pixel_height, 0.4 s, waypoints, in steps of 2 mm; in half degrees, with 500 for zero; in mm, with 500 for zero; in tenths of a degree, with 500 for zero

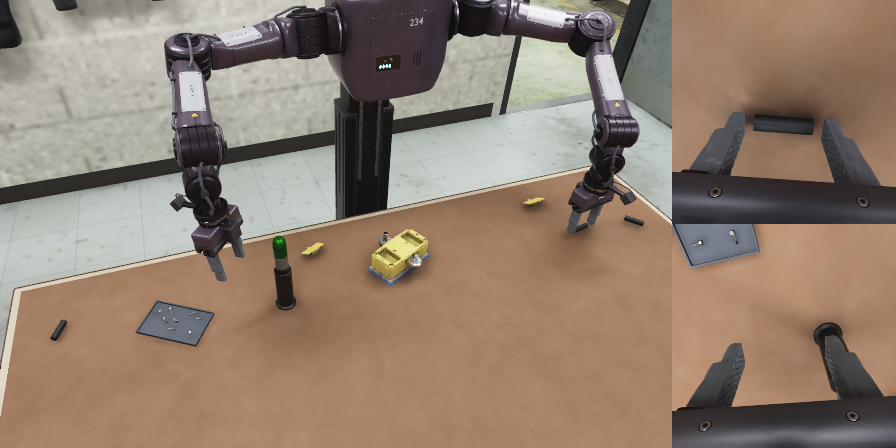R -233 814 823, 13 99 -5, 38 -1 93, 66. L 653 953 1107, 0 100 0, -89 0 -46, 63. Base. Camera 1736, -1 65 76, 100 1 0

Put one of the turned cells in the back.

R229263461 L581223391500500500495 B500500500
